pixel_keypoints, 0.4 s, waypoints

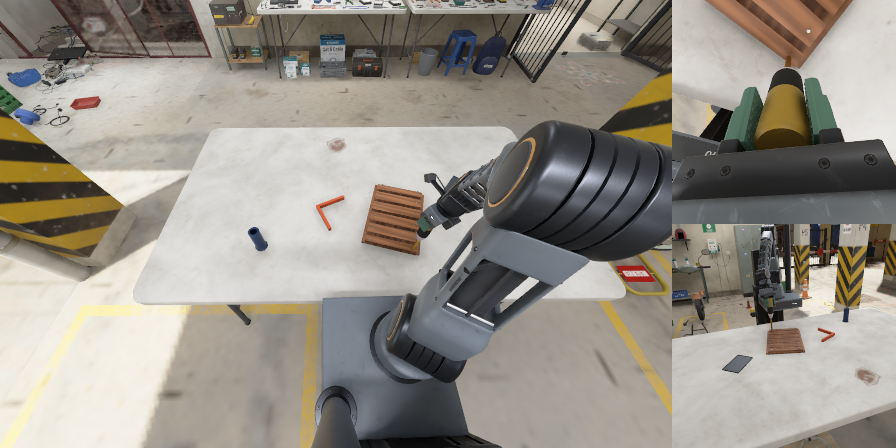R 284 -7 685, -12 36 92, 86 -42 28, 38. Base. Camera 773, 0 -55 -83

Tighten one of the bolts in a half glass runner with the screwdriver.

R614470504585501506597491501 B500500500
